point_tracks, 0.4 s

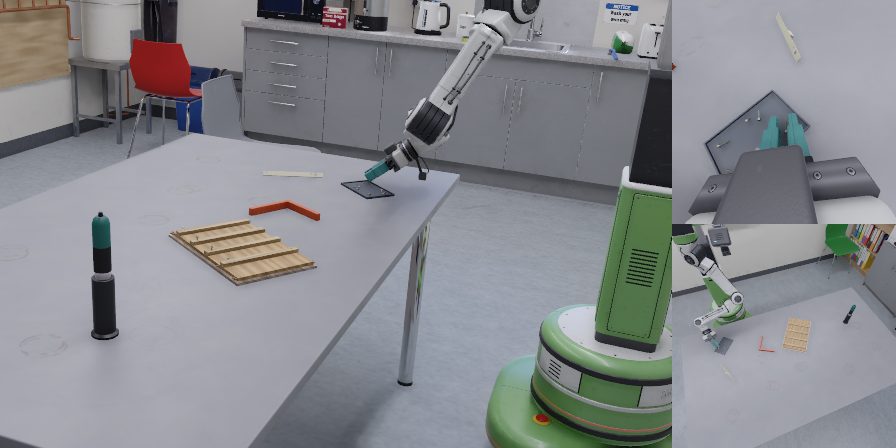R 102 -147 2343, -82 51 24, 7 -33 94, 14. Base. Camera 682, 7 -94 -34
0: (402.9, 152.6, 2.315)
1: (368.9, 175.5, 2.327)
2: (369.2, 172.4, 2.359)
base: (0.000, 0.000, 0.000)

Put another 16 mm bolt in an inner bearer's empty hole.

0: (401.6, 155.3, 2.316)
1: (367.7, 178.2, 2.328)
2: (368.0, 175.0, 2.360)
